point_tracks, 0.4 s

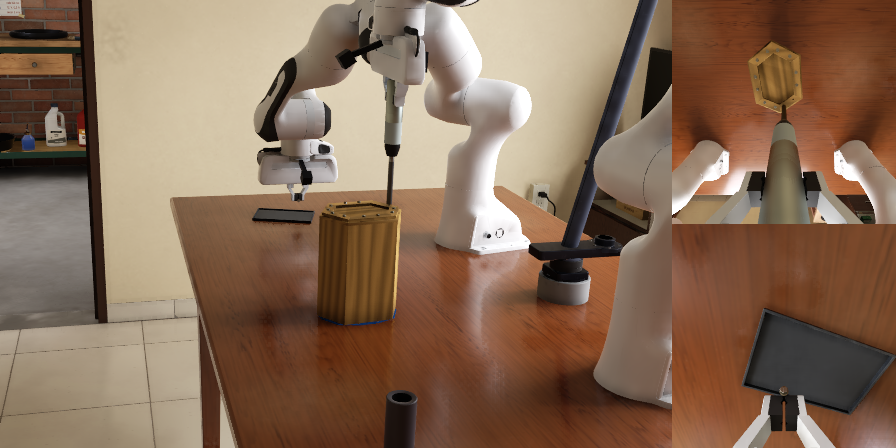R -98 -72 2188, -2 97 26, -96 5 -26, 2. L 104 -225 1524, -4 96 29, -25 -29 92, 31. Camera 626, 3 -96 -29
0: (297.1, 148.1, 2.157)
1: (300.8, 194.6, 2.191)
2: (292.3, 195.0, 2.185)
10: (397.7, 26.8, 1.489)
11: (389.2, 93.9, 1.548)
12: (398.3, 98.4, 1.501)

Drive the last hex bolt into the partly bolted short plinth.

0: (299.4, 133.6, 2.104)
1: (306.6, 182.4, 2.107)
2: (296.8, 182.8, 2.101)
10: (397.7, 29.2, 1.489)
11: (389.9, 96.6, 1.544)
12: (397.2, 100.3, 1.505)
